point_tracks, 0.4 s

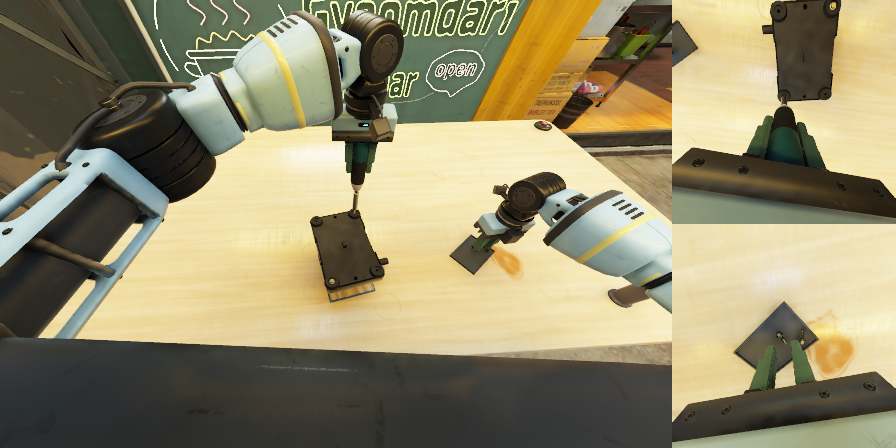R 412 59 628, 1 60 80, 99 -12 8, 21. L 49 -125 482, 1 60 80, -100 -3 3, 31. Base. Camera 577, 0 -60 -80
0: (508.2, 217.5, 0.532)
1: (475.2, 244.9, 0.627)
2: (488.9, 243.0, 0.630)
10: (363.0, 108.9, 0.386)
11: (345.8, 164.9, 0.483)
12: (369.7, 165.3, 0.482)
base: (0.000, 0.000, 0.000)

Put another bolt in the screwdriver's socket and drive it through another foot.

0: (508.3, 217.6, 0.532)
1: (475.2, 244.9, 0.626)
2: (488.9, 243.0, 0.630)
10: (363.1, 110.3, 0.388)
11: (353.1, 165.8, 0.485)
12: (362.4, 166.0, 0.484)
